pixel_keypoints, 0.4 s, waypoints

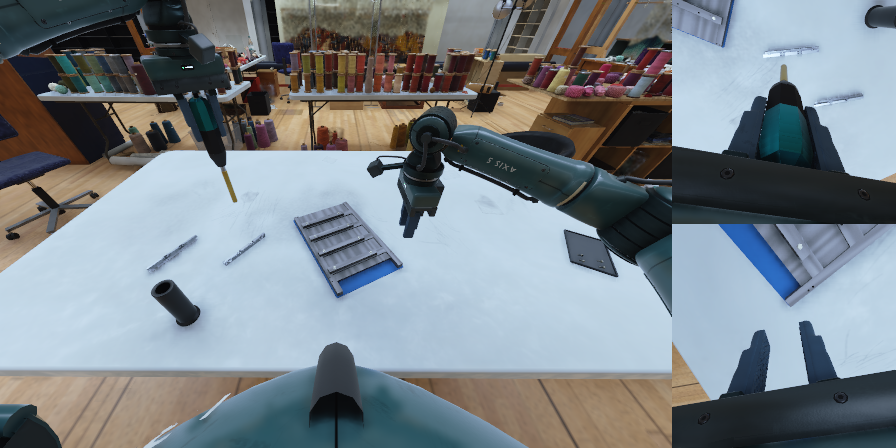R 157 6 498, 0 75 66, 0 -66 75, 30. L -248 -181 439, 0 74 67, -81 40 -44, 33. Base. Head 0 42. Camera 490, 0 -74 -67

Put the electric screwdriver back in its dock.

R582431499 L233251148289404235305398208 B500500500
